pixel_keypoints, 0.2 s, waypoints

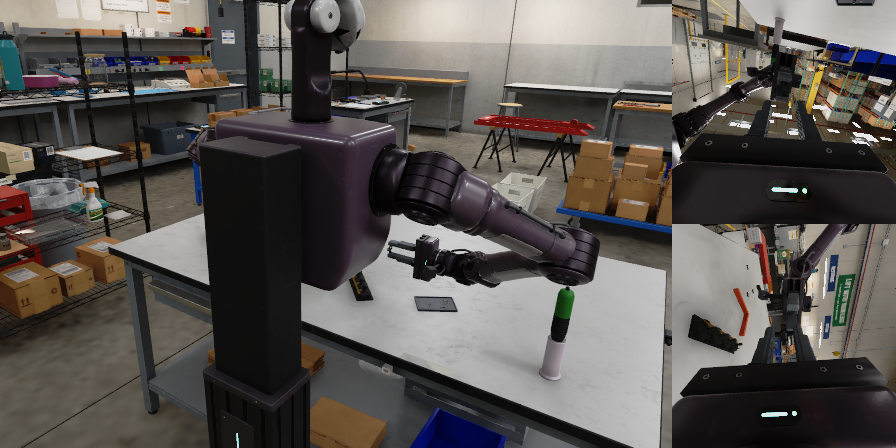R 156 69 1333, -84 -21 51, 2 -93 -35, 25. L 100 40 1365, 84 28 -47, 53 -19 82, 33. Base. Camera 719, 2 -94 -35

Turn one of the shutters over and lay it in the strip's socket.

R597553500555544498556528501 L506518494546528490537537491 B500501500
